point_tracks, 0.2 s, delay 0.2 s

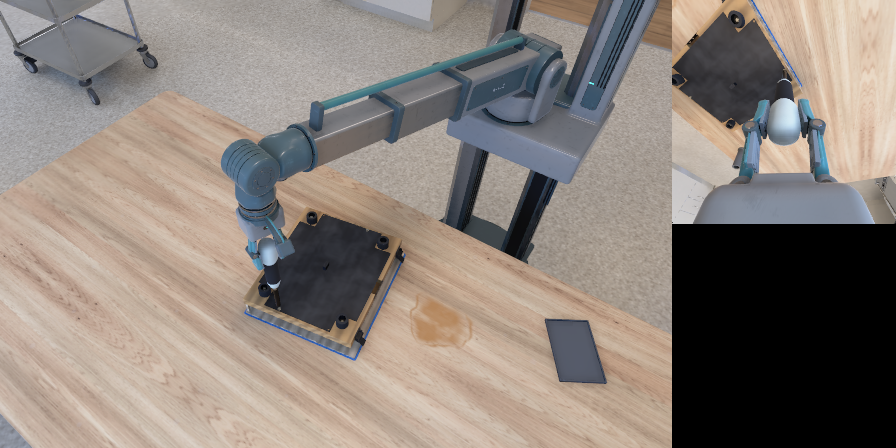R -128 60 970, 3 65 76, -83 44 -35, 36. Base. Camera 1032, -2 -65 -76
0: (259.0, 212.3, 0.879)
1: (280.4, 247.7, 0.980)
2: (255.0, 261.1, 0.961)
base: (0.000, 0.000, 0.000)

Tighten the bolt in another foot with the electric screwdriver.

0: (240.5, 187.4, 0.898)
1: (255.3, 228.6, 0.992)
2: (246.2, 233.2, 0.985)
